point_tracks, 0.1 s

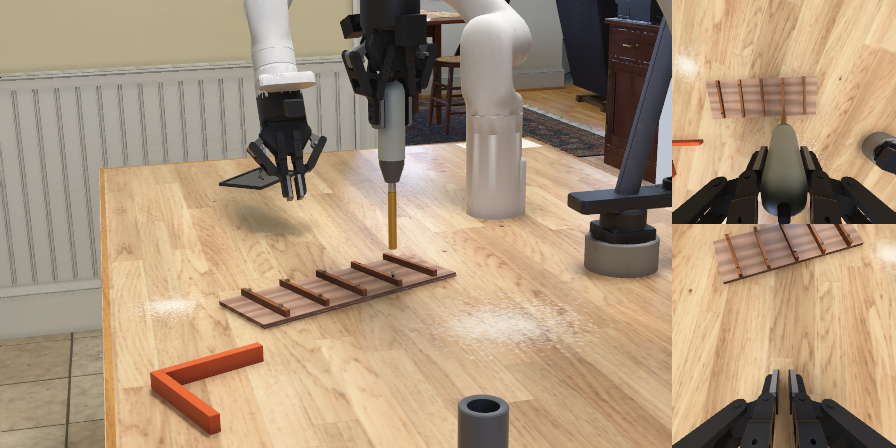R -67 -63 1596, 16 97 -19, -96 11 -27, 10. L 71 -148 1292, 3 96 27, 84 -17 52, 36. Camera 450, -3 -96 -27
0: (280.8, 110.7, 1.618)
1: (301.4, 182.1, 1.600)
2: (282.9, 183.9, 1.592)
10: (389.2, 10.9, 1.260)
11: (407.9, 104.4, 1.307)
12: (372.6, 109.3, 1.278)

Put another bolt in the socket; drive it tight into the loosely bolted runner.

0: (283.1, 106.8, 1.650)
1: (298.0, 178.4, 1.633)
2: (279.4, 179.5, 1.630)
10: (389.3, 10.1, 1.260)
11: (405.0, 104.1, 1.304)
12: (375.9, 108.0, 1.280)
